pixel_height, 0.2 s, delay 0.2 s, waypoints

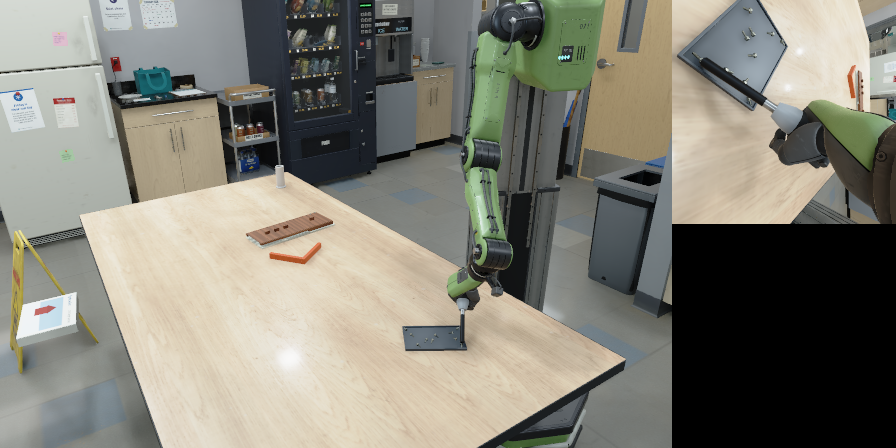R 326 744 1161, 41 82 40, -90 28 34, 0, tips 35 63 103, 20 37 69, 5 36 68, -9 33 63. Base. Camera 778, -2 40 92, 100 4 0

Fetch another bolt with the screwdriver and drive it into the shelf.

R469303034501501501500t499502499i502507489m501510489r500511491 B500500499
